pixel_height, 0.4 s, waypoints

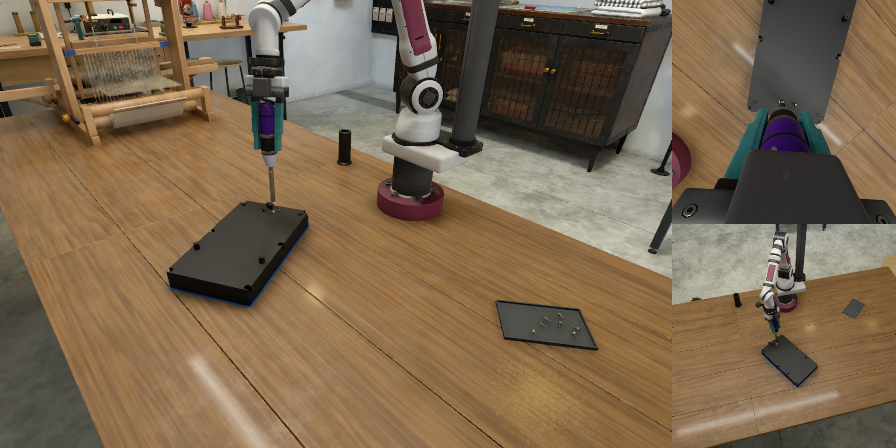R -142 328 870, -4 98 -20, -98 0 19, 34. Camera 538, 1 52 86, 100 -1 0

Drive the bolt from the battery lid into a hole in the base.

R267153188500500500490
